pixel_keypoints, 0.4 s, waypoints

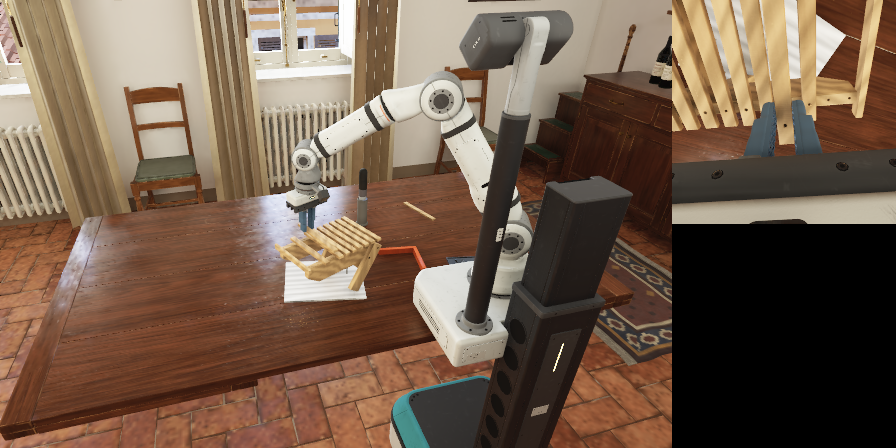R -84 6 1304, -3 84 54, -78 32 -54, 15. Base. Camera 874, 0 -86 -50

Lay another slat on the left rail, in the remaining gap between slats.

R470457505474508503467512507 B500500500
